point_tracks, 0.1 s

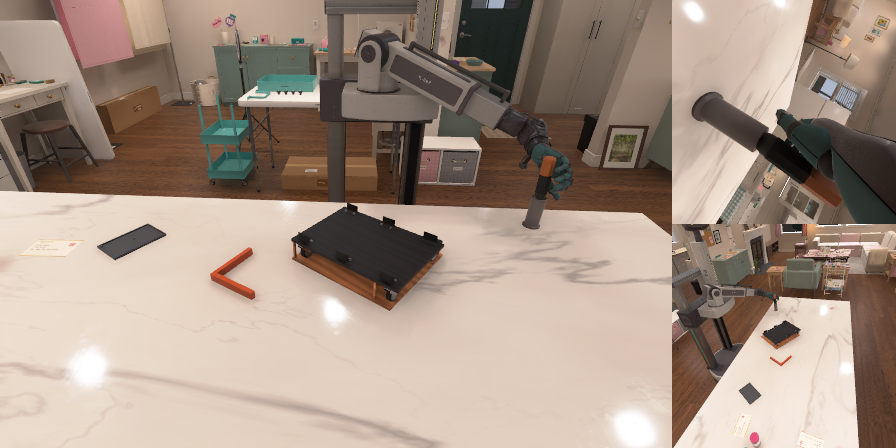R 557 -109 1014, -68 58 -44, 72 42 -56, 0, tips 64 96 79, 24 88 110, 5 92 116, -14 87 111, -33 76 96. Base. Camera 573, -1 -86 -52
0: (555.9, 161.0, 1.066)
1: (533.8, 182.0, 1.019)
2: (541.2, 184.6, 1.008)
3: (0.064, 0.096, 0.079)
4: (0.024, 0.088, 0.110)
5: (0.005, 0.092, 0.116)
6: (-0.014, 0.087, 0.111)
7: (-0.033, 0.076, 0.096)
base: (0.000, 0.000, 0.000)

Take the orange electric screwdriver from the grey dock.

0: (551.9, 161.4, 1.064)
1: (529.4, 182.4, 1.018)
2: (536.8, 185.1, 1.007)
3: (0.064, 0.095, 0.080)
4: (0.024, 0.089, 0.110)
5: (0.005, 0.093, 0.116)
7: (-0.033, 0.077, 0.096)
